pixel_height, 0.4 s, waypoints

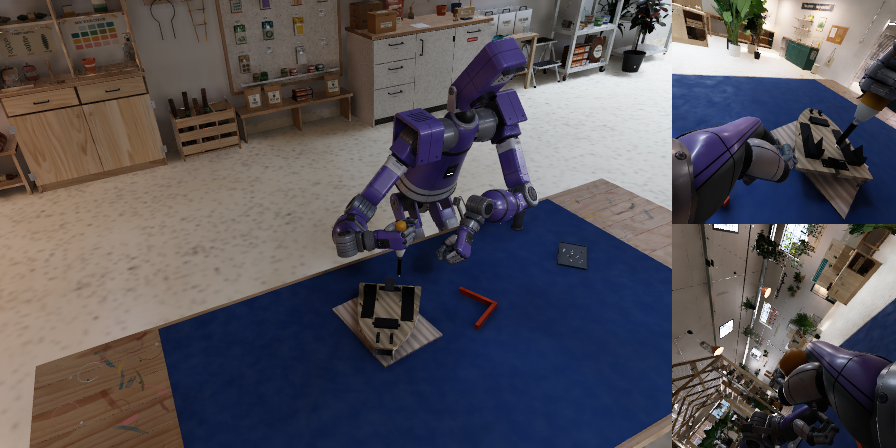R 204 805 1227, 82 -13 56, 56 -9 -83, 0, tips 36 64 103, 20 35 72, 5 34 71, -9 31 66. L 288 967 1250, -73 68 3, -9 -15 98, 0, tips 35 -65 102, 21 -42 64, 5 -40 64, -10 -38 58. Base. Camera 1104, -3 54 84, 100 5 0

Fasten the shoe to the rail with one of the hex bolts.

R415229273500500501500t498509493i502508485m500509487r499510486 L438259138t500499500i500500501m500500500r500500501 B500500500
